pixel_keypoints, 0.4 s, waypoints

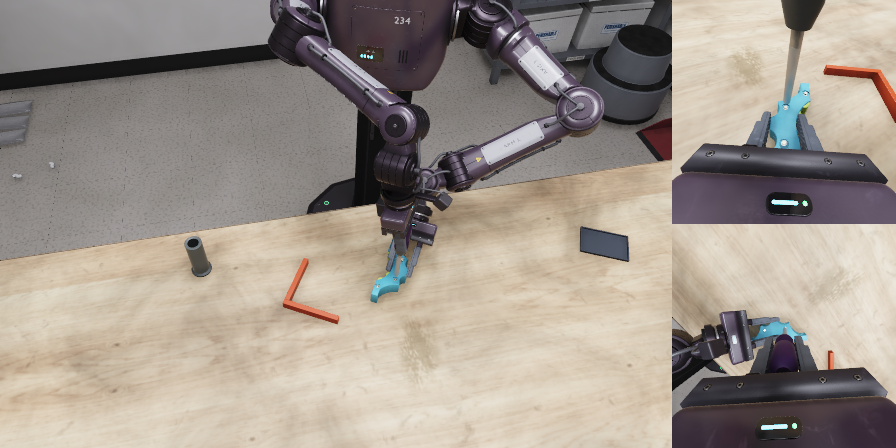R 141 33 1147, 15 65 74, -36 74 -58, 29. L 147 105 1281, -30 95 -4, -94 -28 21, 37. Base. Camera 1108, 0 -62 -79

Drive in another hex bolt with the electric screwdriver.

R562462497568516490565526504 L577494502552563503572572504
